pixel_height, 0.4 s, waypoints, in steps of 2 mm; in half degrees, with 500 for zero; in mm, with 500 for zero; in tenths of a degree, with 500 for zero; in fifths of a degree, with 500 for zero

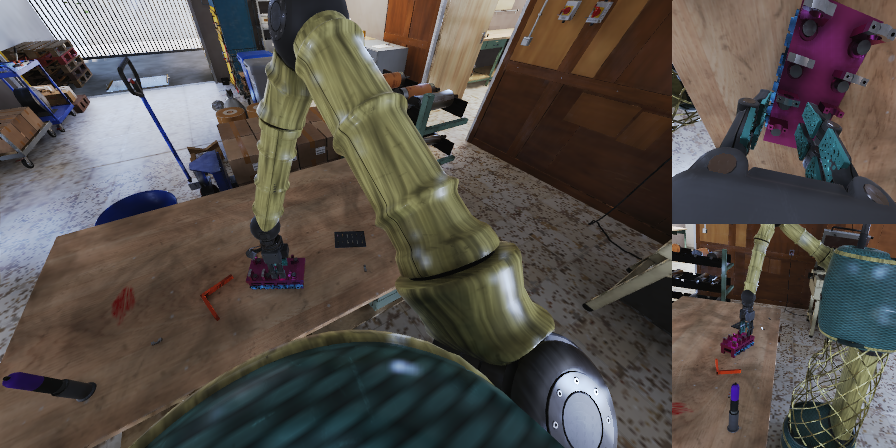R -210 723 449, 0 100 0, -3 0 100, 44. Base. Head -27 47. Camera 1612, 0 73 68, 100 0 0

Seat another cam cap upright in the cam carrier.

R287258468501499500500 B500500500
